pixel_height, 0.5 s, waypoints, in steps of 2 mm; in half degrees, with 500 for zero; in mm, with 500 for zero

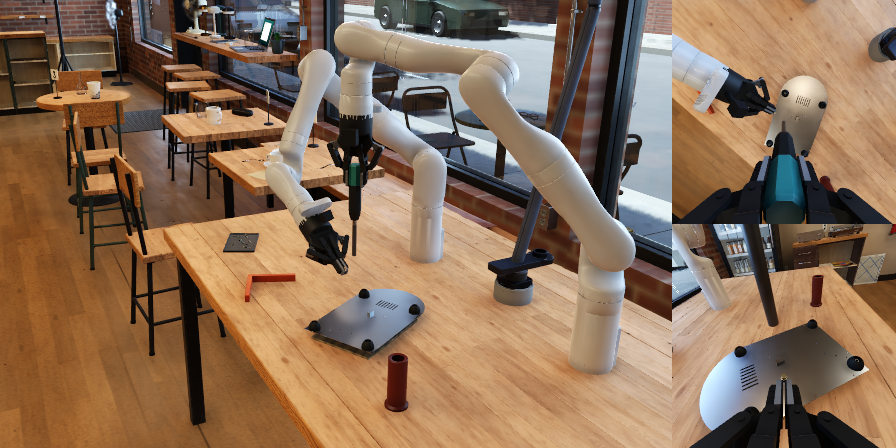R 11 692 1566, 50 53 -68, -85 13 -52, 2. L 45 448 1521, 0 100 -1, 95 0 -32, 27. Camera 1576, 0 35 94, 100 0 0

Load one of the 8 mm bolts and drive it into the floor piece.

R347268442488490510498 L354175565500500500490
